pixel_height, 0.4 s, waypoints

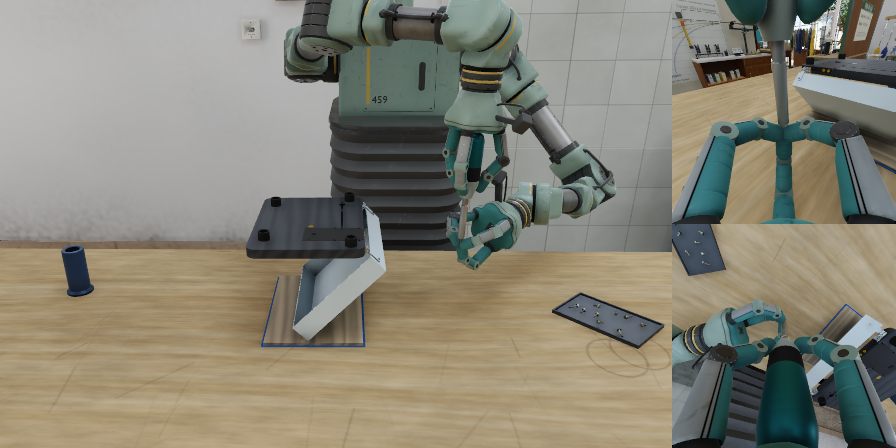R 208 278 870, -5 100 0, -100 -5 -3, 23, tips 0 -19 146, 18 11 146, -15 9 146. L 201 388 866, -73 7 -68, -62 -48 62, 0, tips 0 8 132, 6 -4 132, -6 -4 132. Base. Camera 515, 0 37 93, 100 1 0

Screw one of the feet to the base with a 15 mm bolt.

R468172254500500500485t502523486i468479474m528485479 L458246126500500500500t500497498i496504497m504502497 B500499500
